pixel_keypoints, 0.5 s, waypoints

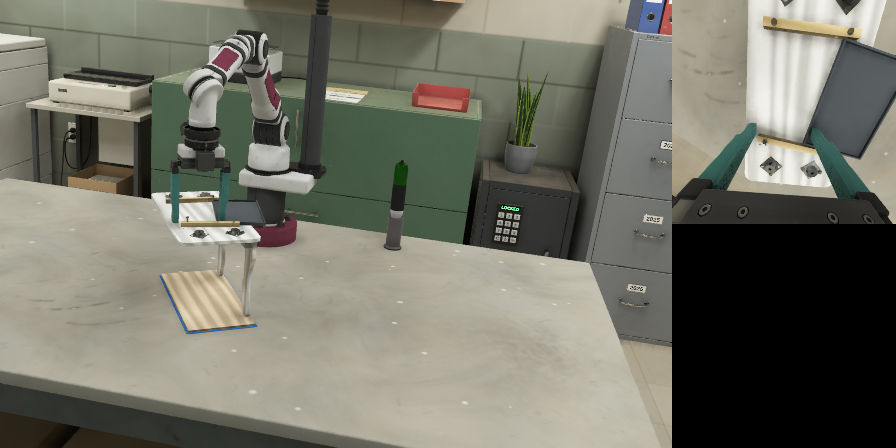R -266 -17 1426, -9 94 32, 91 -5 41, 80. Camera 669, 9 -94 -32

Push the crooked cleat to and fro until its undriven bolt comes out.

R366398495338489495389486495
